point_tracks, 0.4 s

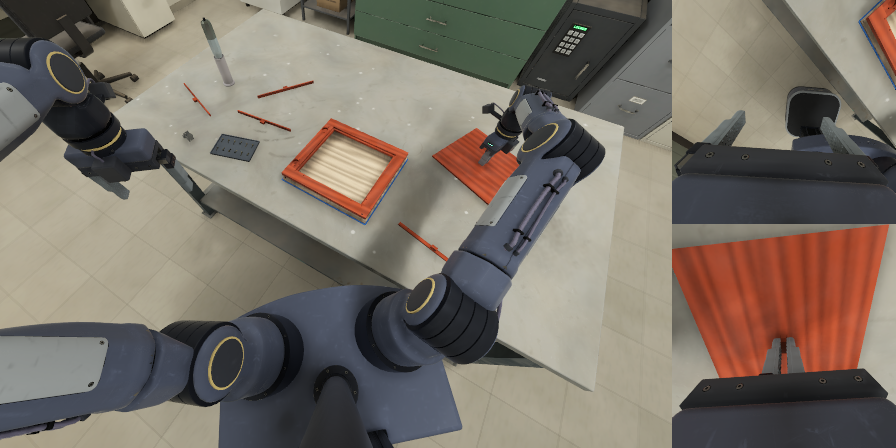R 498 -214 857, 0 45 89, 81 -52 26, 8. L -349 -69 492, 0 46 89, 99 -14 7, 110. Base. Camera 689, 0 -46 -89
0: (504.6, 131.8, 0.750)
1: (480.7, 161.3, 0.853)
2: (486.1, 157.6, 0.861)
10: (104.2, 140.5, 0.385)
11: (188.7, 182.9, 0.497)
12: (118.5, 191.3, 0.487)
base: (0.000, 0.000, 0.000)

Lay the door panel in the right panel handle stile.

0: (515.9, 115.4, 0.700)
1: (489.9, 148.3, 0.804)
2: (494.0, 145.6, 0.810)
10: (104.1, 140.7, 0.385)
11: (188.7, 182.9, 0.497)
12: (118.4, 191.3, 0.487)
